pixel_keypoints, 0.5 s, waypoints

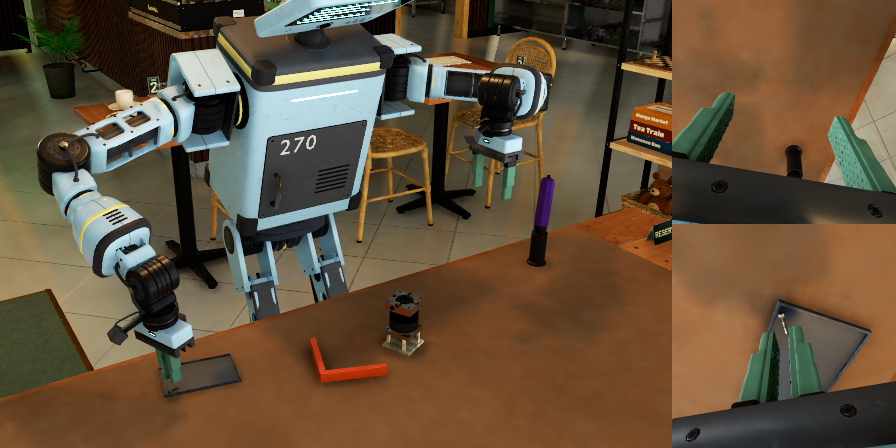R -308 281 1414, 6 88 47, -80 -24 55, 10. L 334 -80 1615, 1 92 40, -52 -34 78, 80. Camera 870, -1 -91 -40

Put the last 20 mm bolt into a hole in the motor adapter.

R333651514350733513338723515
